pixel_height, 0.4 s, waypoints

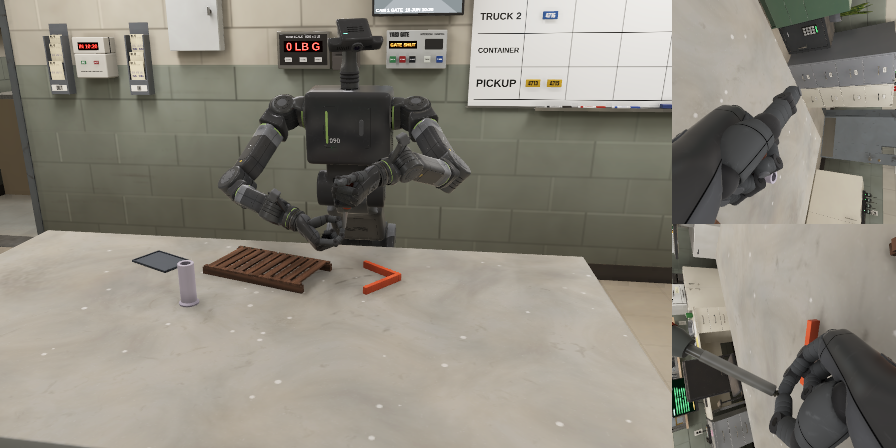R 23 482 1431, 98 -17 -5, 8 67 -74, 0, tips 18 39 106, 19 51 107, 7 45 63, -10 43 56, -22 42 51. L -34 318 1301, -99 -17 -1, 9 -57 82, 0, tips 68 -94 80, 22 -38 69, 5 -32 59, -11 -30 58, -28 -40 71. Base. Camera 618, 0 31 95, 100 1 0

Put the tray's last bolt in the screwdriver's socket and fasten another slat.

R346228137500500500500t501503499i500496498m500500500r500499500l500500500 L321179299500500500500t497499500i500498495m500496497r499498497l500500498 B500500500
